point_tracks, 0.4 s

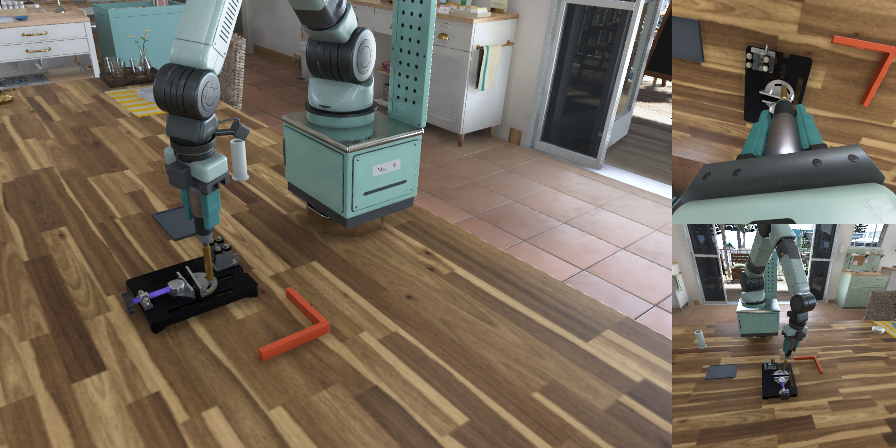R -227 -15 928, -5 80 60, 82 38 -43, 34. Camera 613, 1 -88 -47
0: (194.0, 152.4, 0.856)
1: (190.2, 208.2, 0.940)
2: (212.9, 220.0, 0.917)

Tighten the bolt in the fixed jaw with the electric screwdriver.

0: (194.1, 149.3, 0.868)
1: (197.5, 210.3, 0.940)
2: (205.7, 214.3, 0.931)
